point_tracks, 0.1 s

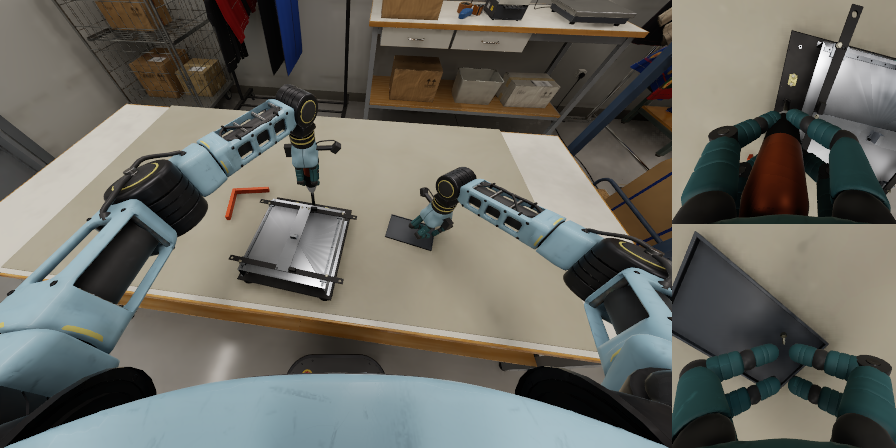R 290 29 723, 0 57 82, 94 -27 19, 8, tips 19 -12 109, 19 12 109, -19 12 109, -19 -11 109. L -76 -129 652, 2 52 85, 0 85 -52, 4, tips 21 10 128, 19 -11 129, -19 -2 129, -19 8 130. Base. Head 0 55. Camera 625, 0 -57 -82
0: (438.9, 208.7, 0.624)
1: (421.1, 233.1, 0.720)
2: (428.7, 230.6, 0.726)
3: (0.019, -0.012, 0.109)
4: (0.019, 0.012, 0.109)
5: (-0.019, 0.012, 0.109)
6: (-0.019, -0.011, 0.109)
10: (302.9, 144.9, 0.550)
11: (308.7, 181.9, 0.646)
12: (309.2, 175.7, 0.659)
13: (0.021, 0.010, 0.128)
14: (0.019, -0.011, 0.129)
15: (-0.019, -0.002, 0.129)
16: (-0.019, 0.008, 0.130)
base: (0.000, 0.000, 0.000)
head: (-0.001, 0.961)

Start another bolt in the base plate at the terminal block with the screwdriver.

0: (439.0, 208.8, 0.624)
1: (421.1, 233.1, 0.720)
2: (428.7, 230.7, 0.725)
6: (-0.019, -0.012, 0.109)
10: (303.4, 146.0, 0.552)
11: (309.2, 182.1, 0.649)
12: (309.5, 177.0, 0.660)
13: (0.019, -0.005, 0.120)
14: (0.019, 0.016, 0.112)
15: (-0.019, 0.024, 0.109)
16: (-0.019, -0.024, 0.109)
